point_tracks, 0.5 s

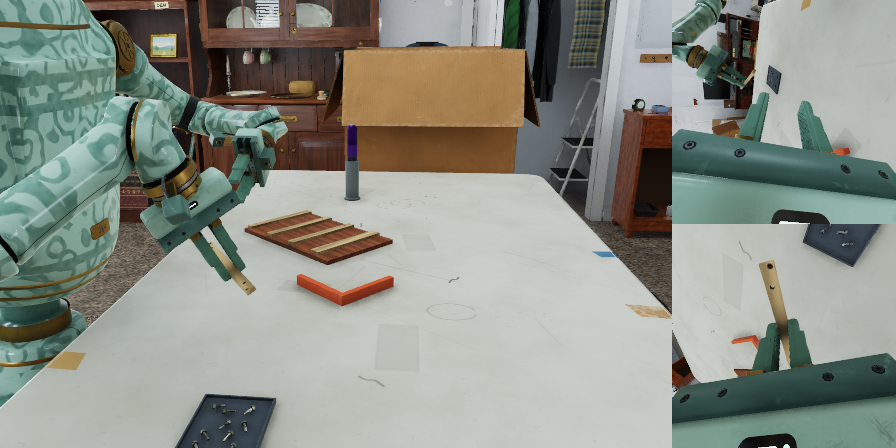R -141 56 787, 42 78 46, -78 57 -24, 12. L -185 -67 1116, -17 66 -73, 9 75 66, 36. Base. Camera 458, -1 -95 -30
0: (179.2, 192.2, 0.732)
1: (238.5, 258.0, 0.791)
2: (218.5, 272.2, 0.783)
10: (253.8, 150.2, 1.203)
11: (239.4, 198.5, 1.135)
12: (233.5, 175.1, 1.098)
base: (0.000, 0.000, 0.000)

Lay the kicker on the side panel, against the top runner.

0: (170.2, 197.7, 0.762)
1: (234.6, 227.0, 0.855)
2: (228.6, 239.5, 0.851)
10: (246.7, 163.4, 1.183)
11: (230.0, 200.3, 1.088)
12: (226.7, 171.7, 1.064)
